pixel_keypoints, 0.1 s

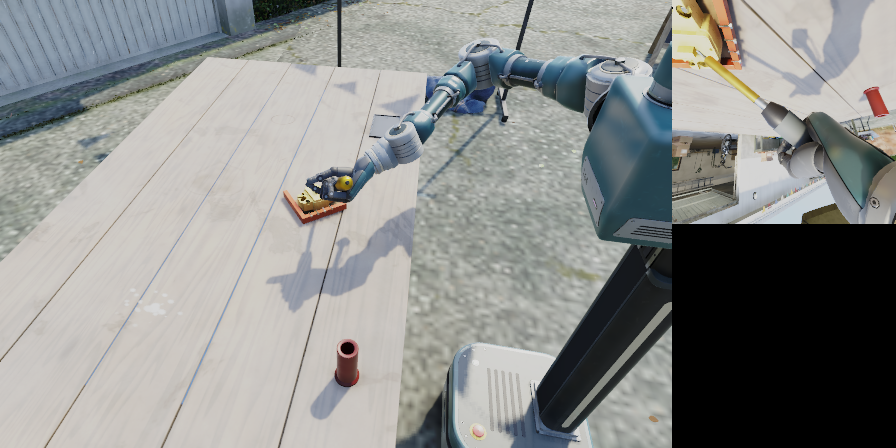R -54 -94 961, -99 -8 -11, -10 98 18, 0, tips 12 46 122, 17 53 124, 6 40 73, -10 39 71, -22 38 69. Base. Camera 1538, -1 -73 -69

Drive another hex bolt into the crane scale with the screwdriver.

R517427494466405505464423503t507527485i506472483m500500497r500501495l501502491 B500500500
